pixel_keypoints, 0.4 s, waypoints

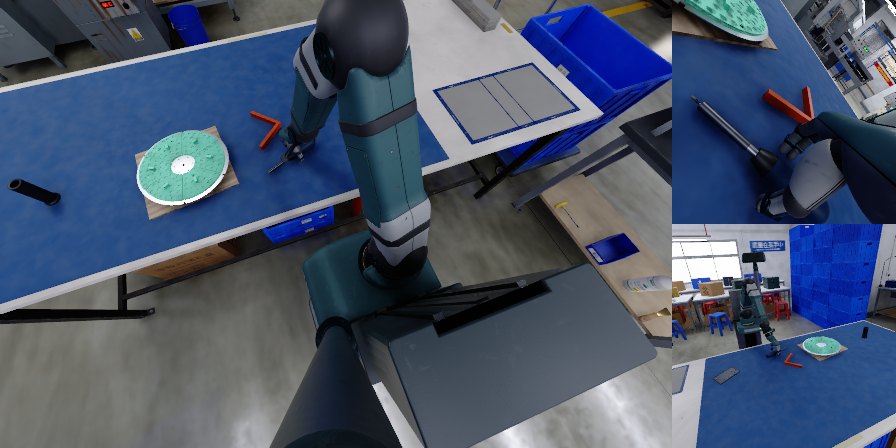R -148 -259 805, 8 30 95, -64 -72 28, 58, tips 15 10 124, 21 83 125, 4 83 125. Base. Camera 676, 0 -36 -93

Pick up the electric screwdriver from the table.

R448356500464400503453383497t500508500i500492500m500492500 B500500500
